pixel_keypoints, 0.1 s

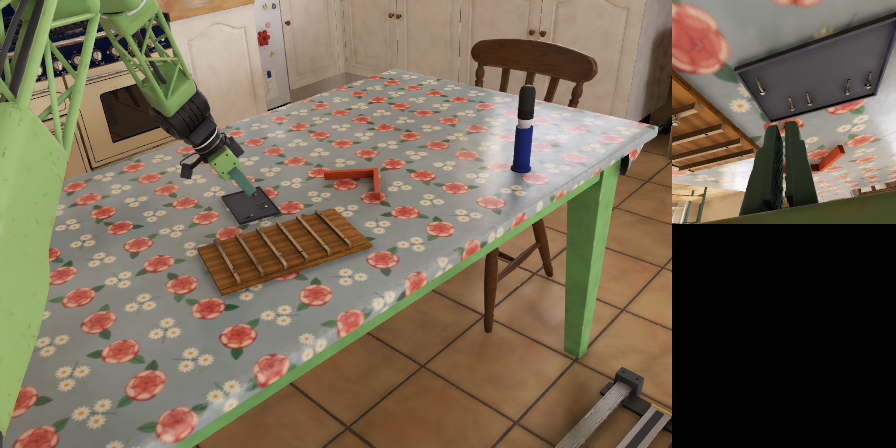R -183 -68 1309, 51 65 57, -36 -43 82, 6. Base. Camera 633, -7 -86 -50

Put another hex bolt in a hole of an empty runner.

R397389491423459492421454488
